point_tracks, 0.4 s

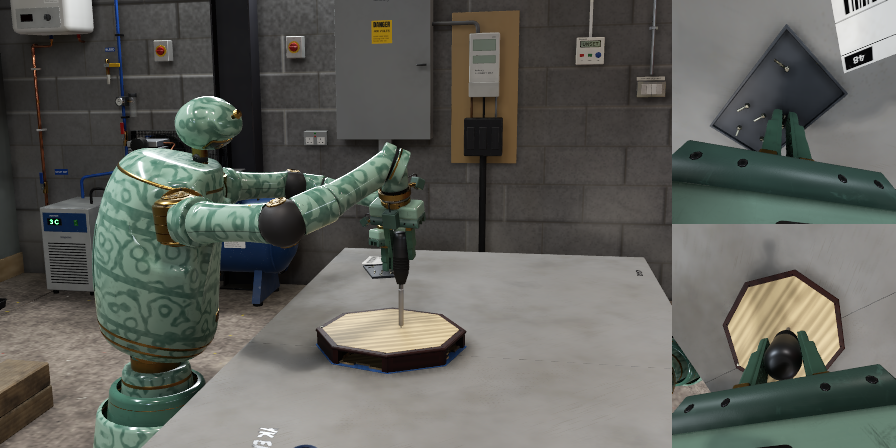R 145 62 1761, 14 90 41, 88 8 -46, 36. L 158 130 2440, 3 98 18, 79 -13 60, 7. Base. Camera 1373, -2 -98 -19
0: (394.9, 201.6, 1.711)
1: (389.3, 250.1, 1.774)
2: (412.7, 252.5, 1.748)
10: (386.3, 227.1, 2.418)
11: (390.4, 265.0, 2.448)
12: (383.7, 266.5, 2.432)
base: (0.000, 0.000, 0.000)

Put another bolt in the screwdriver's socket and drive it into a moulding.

0: (394.9, 204.4, 1.713)
1: (391.6, 253.0, 1.773)
2: (410.8, 254.9, 1.752)
10: (386.4, 227.3, 2.419)
11: (390.7, 265.2, 2.449)
12: (383.6, 266.8, 2.432)
